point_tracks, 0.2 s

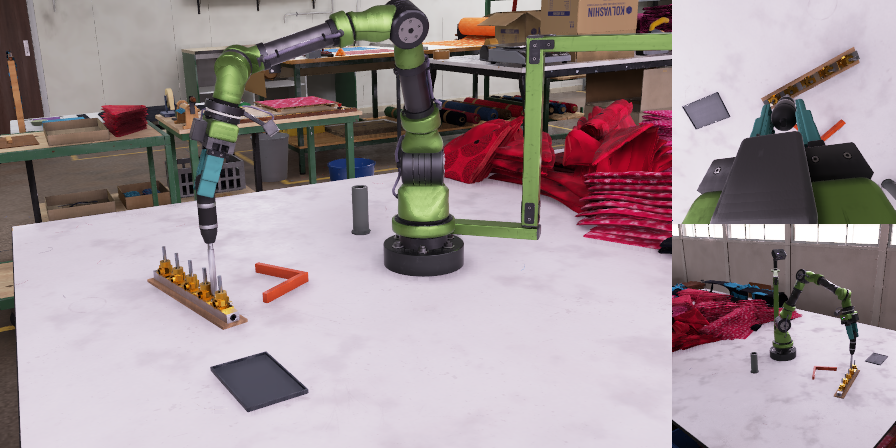R -233 -66 1316, -27 95 17, -33 -26 91, 33. Camera 540, -4 -96 -29
0: (220.2, 120.3, 1.295)
1: (206.0, 189.2, 1.292)
2: (201.0, 182.8, 1.340)

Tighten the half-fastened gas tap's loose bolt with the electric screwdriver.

0: (221.0, 122.9, 1.297)
1: (205.2, 189.6, 1.308)
2: (203.4, 187.2, 1.326)
